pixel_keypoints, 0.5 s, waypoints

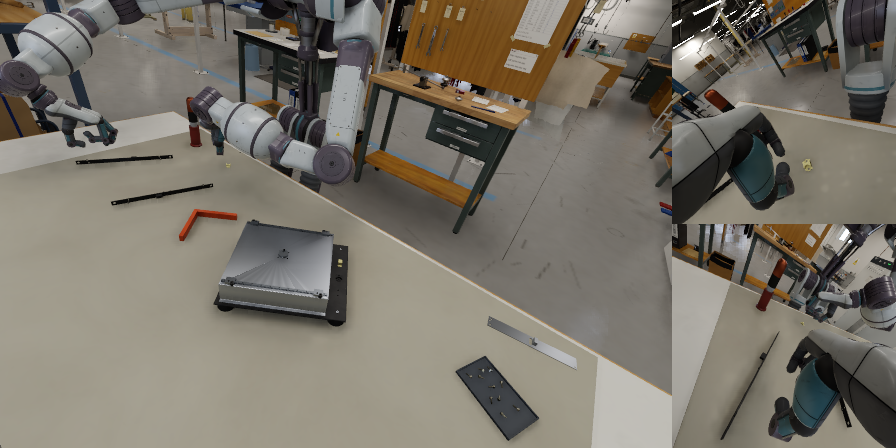R -815 -261 1075, -12 78 62, 91 -17 39, 29, tips 24 24 133, 24 92 135, 8 54 93. L -443 -277 1216, -15 76 63, 29 64 -71, 3, tips 24 -41 133, 26 -75 135, 9 -55 93. Base. Camera 652, 15 -78 -60

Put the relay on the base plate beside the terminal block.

R247331500250385498271383501t501501500i500500500m500500500 L390370547391415541391409547t500500500i500501500m500500500 B500500500
